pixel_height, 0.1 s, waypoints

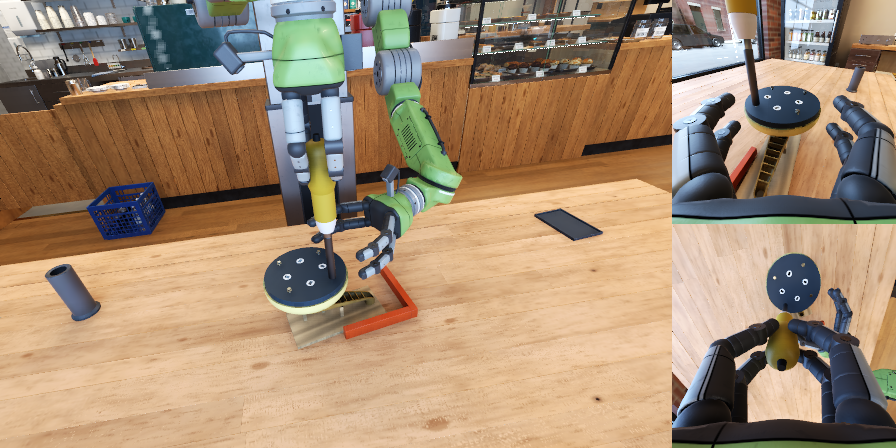R -29 142 351, 0 100 0, -2 0 100, 8, tips 19 -12 145, 18 12 144, -18 11 144, -18 -12 144. L -17 303 417, -78 11 -61, -62 0 79, 110, tips 19 63 147, 18 -63 147, -18 -62 147, -18 62 147. Base. Camera 437, -4 53 85, 100 7 0

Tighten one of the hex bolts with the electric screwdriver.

R318172290501500502492t498511495i506478489m506482491r506524486 L338244133500501500499t500500500i500499500m500500500r500500500 B500500500
